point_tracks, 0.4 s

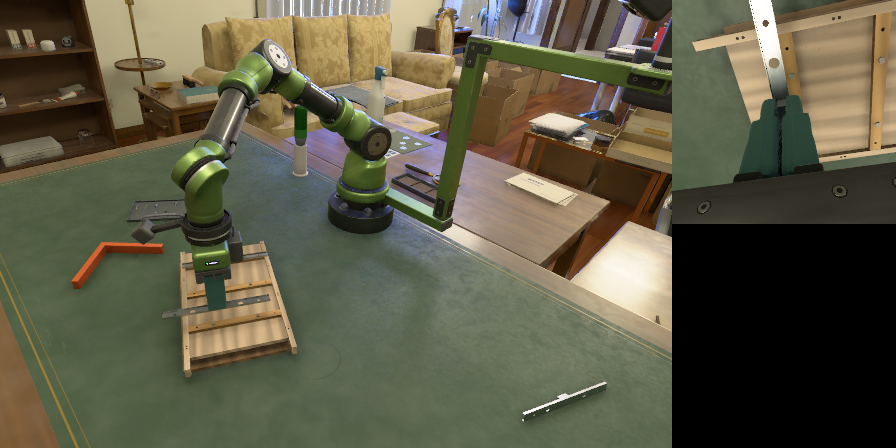R -191 119 679, -5 84 53, -31 -52 80, 7. Camera 1331, 5 -85 -53
0: (207.5, 235.3, 0.616)
1: (216.2, 303.2, 0.669)
2: (214.8, 292.2, 0.690)

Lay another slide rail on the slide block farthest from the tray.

0: (214.3, 239.0, 0.627)
1: (222.1, 304.0, 0.683)
2: (220.9, 295.8, 0.699)
